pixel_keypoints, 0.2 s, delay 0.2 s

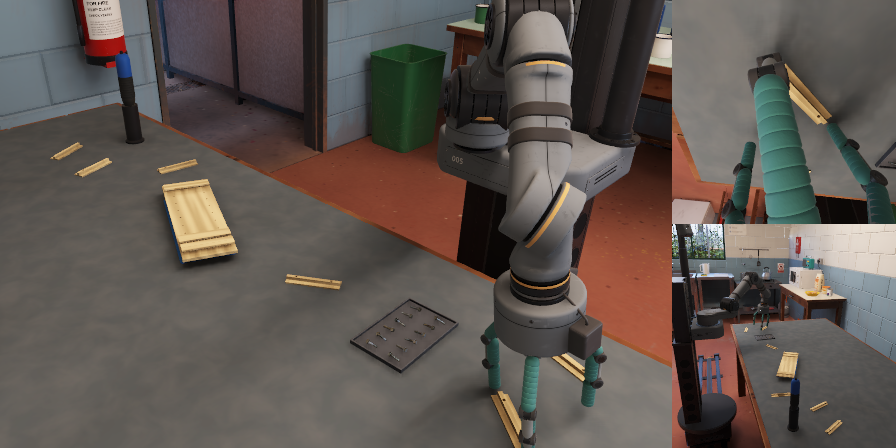R 256 241 797, 14 85 50, -98 18 -3, 120. Base. Camera 612, 1 -87 -49

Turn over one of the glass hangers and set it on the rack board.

R699671499745764499650792499
